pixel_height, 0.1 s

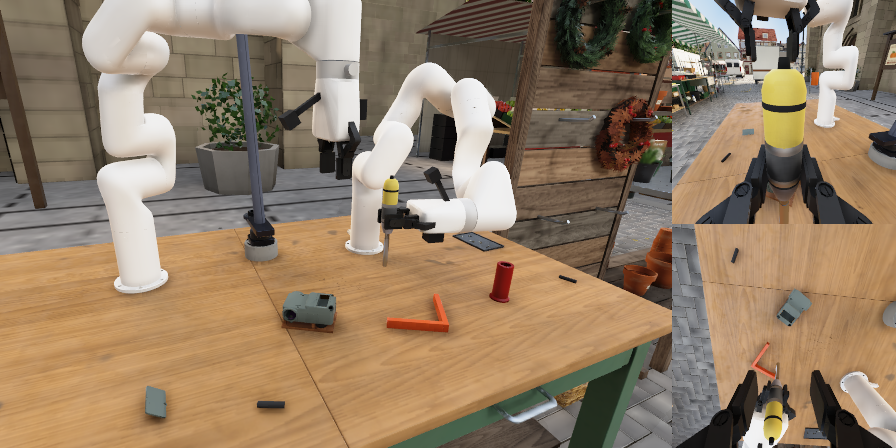R 2 126 699, 0 100 0, -49 0 87, 55. L 126 246 744, -98 0 -22, -22 0 98, 31. Camera 480, 1 33 94, 100 -3 0

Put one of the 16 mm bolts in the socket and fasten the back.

R336154371501520500500 L372221232500491500469
